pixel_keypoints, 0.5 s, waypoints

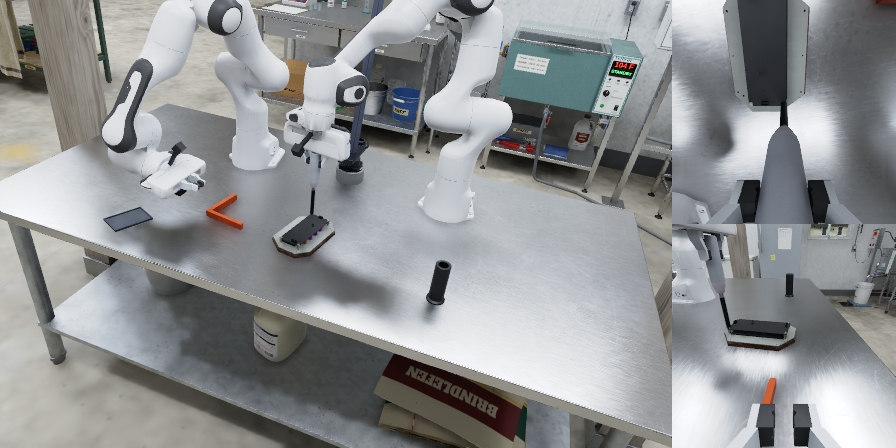R -395 -112 1445, 91 37 -18, -36 48 -80, 12. L -59 -178 1443, -9 84 53, -85 -34 39, 32. Camera 842, 8 -84 -54

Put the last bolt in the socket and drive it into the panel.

R326418500365437500358444500 L481347501476406497482408506
